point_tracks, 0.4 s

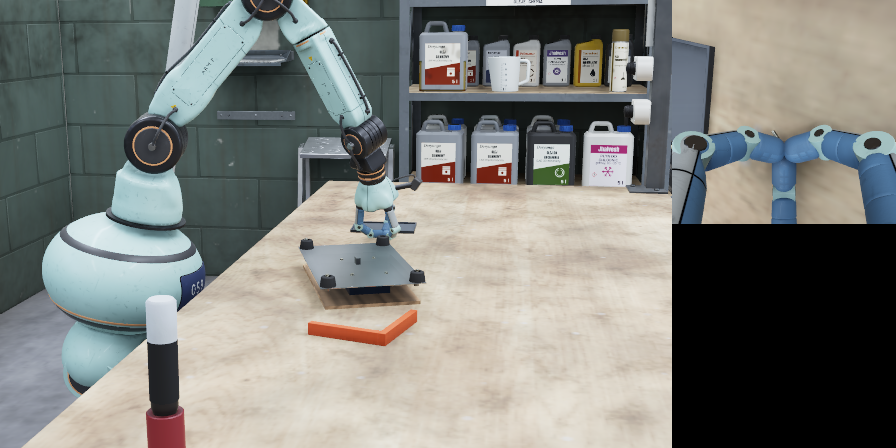R 107 26 2105, 19 83 53, -43 56 -71, 1, tips 0 -8 132, 8 4 132, -7 4 132. Base. Camera 1244, -1 -98 -21
0: (374.0, 189.1, 2.041)
1: (385.2, 232.3, 2.112)
2: (381.5, 237.5, 2.097)
3: (0.000, -0.008, 0.132)
4: (0.008, 0.004, 0.132)
5: (-0.007, 0.004, 0.132)
base: (0.000, 0.000, 0.000)

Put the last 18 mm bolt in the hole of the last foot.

0: (374.2, 187.2, 2.040)
1: (385.2, 230.6, 2.111)
2: (381.7, 235.7, 2.097)
3: (0.000, -0.006, 0.131)
4: (0.005, 0.002, 0.130)
5: (-0.005, 0.002, 0.130)
